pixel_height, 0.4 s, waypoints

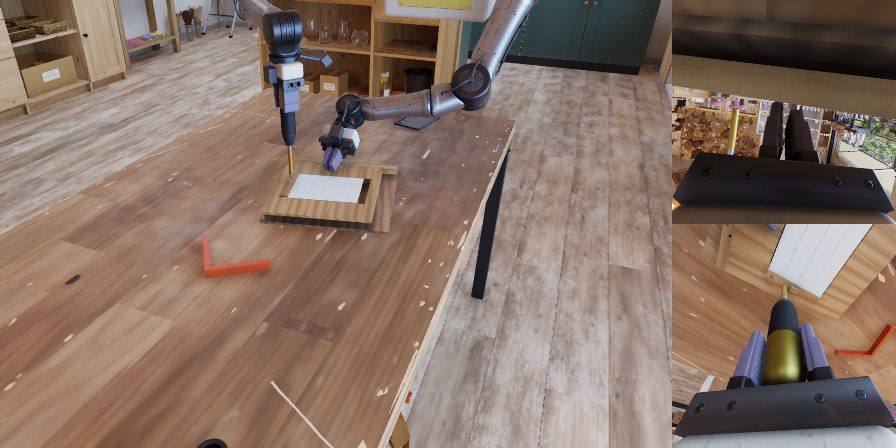R -117 414 1258, 1 100 1, 48 0 -88, 36. L -15 597 1315, -32 57 -76, 92 0 -39, 7. Base. Camera 650, 0 51 86, 100 0 0

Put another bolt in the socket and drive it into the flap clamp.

R292066307500473500465 L346141088533526480501
